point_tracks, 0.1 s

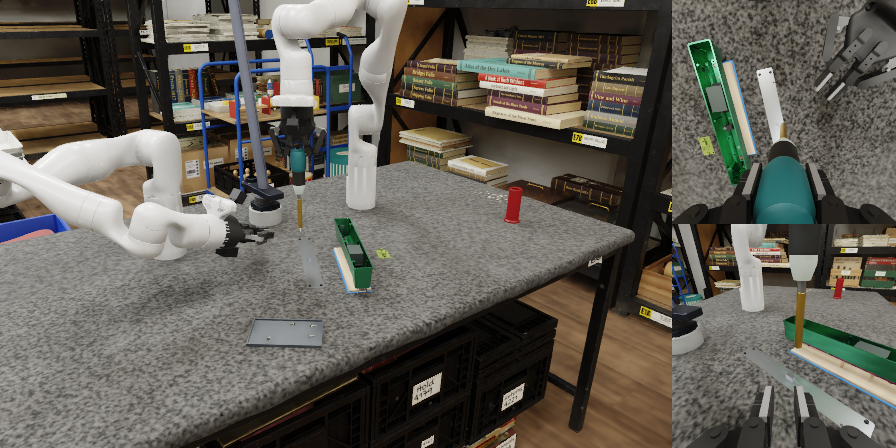R -173 21 1302, 59 3 81, 78 23 -58, 17. L -89 -150 1311, 0 93 37, -100 -2 5, 37. Camera 628, 1 -93 -37
0: (222.8, 231.0, 1.206)
1: (255.9, 229.9, 1.313)
2: (267.0, 233.8, 1.292)
10: (296.1, 108.6, 1.267)
11: (285.4, 159.4, 1.313)
12: (309.2, 159.8, 1.310)

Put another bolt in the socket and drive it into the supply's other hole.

0: (216.4, 230.3, 1.190)
1: (250.1, 229.0, 1.298)
2: (261.3, 232.9, 1.276)
10: (317.3, 108.6, 1.272)
11: (307.8, 159.4, 1.316)
12: (327.6, 159.3, 1.317)
